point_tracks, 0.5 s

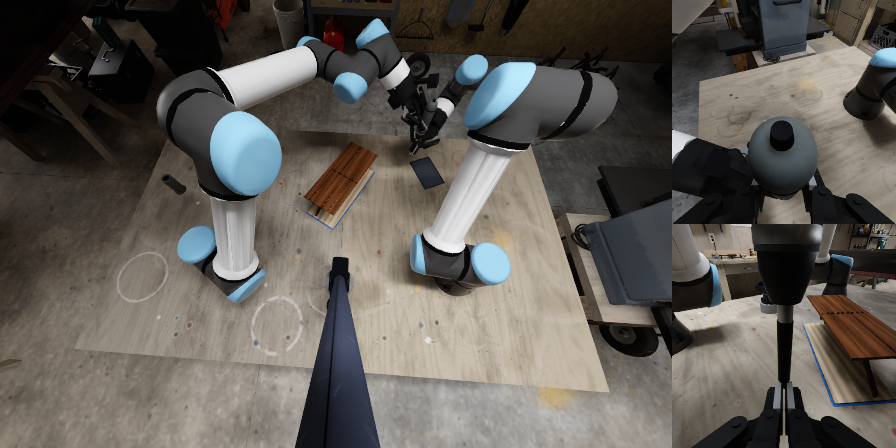R 299 -288 853, -56 82 11, -79 -57 23, 2. L 276 -327 710, 67 54 51, -43 84 -33, 31. Camera 839, 0 -37 -93
0: (432.7, 120.0, 0.840)
1: (416.1, 148.9, 0.850)
2: (411.1, 146.1, 0.855)
10: (402.2, 87.7, 0.649)
11: (419.5, 125.3, 0.702)
12: (424.3, 114.2, 0.718)

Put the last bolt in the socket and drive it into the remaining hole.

0: (433.2, 119.3, 0.840)
1: (418.4, 149.1, 0.848)
2: (409.9, 144.4, 0.856)
10: (402.6, 86.8, 0.646)
11: (420.8, 122.3, 0.702)
12: (423.7, 115.7, 0.712)
